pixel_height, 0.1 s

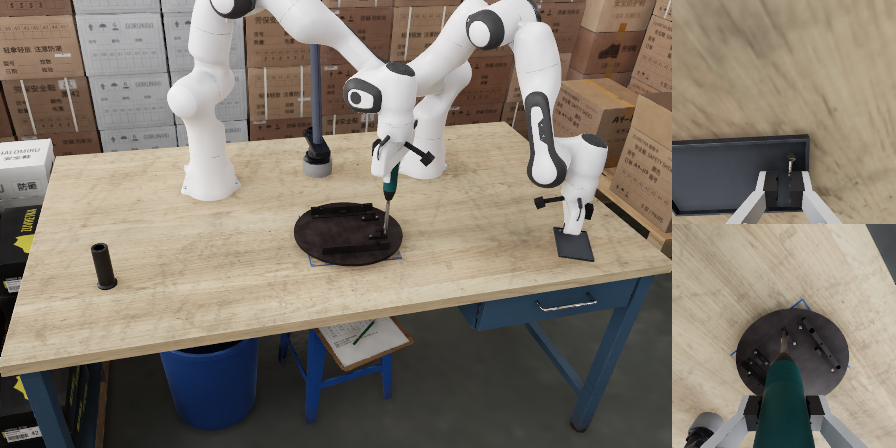R 174 736 1349, 2 100 -1, -46 0 -89, 36. L 717 935 1425, 0 100 0, 25 0 97, 9. Camera 961, 2 56 83, 100 -4 0

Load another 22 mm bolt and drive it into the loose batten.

R390172226500500500491 L566226026500500500501
